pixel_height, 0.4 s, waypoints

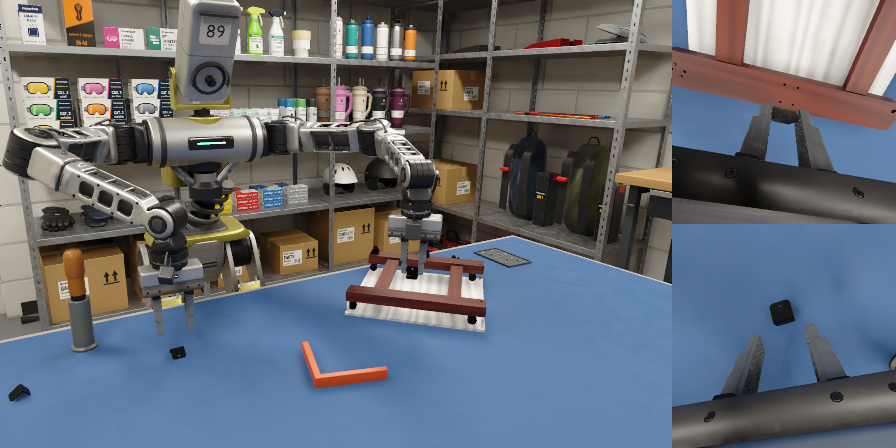R -303 447 885, 1 100 0, -89 1 -46, 43. L 174 385 1049, 0 100 0, 97 0 -25, 25. Base. Camera 507, 0 26 96, 100 -1 0

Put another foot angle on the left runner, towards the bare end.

R174324060 L413273107499500499497 B500500500
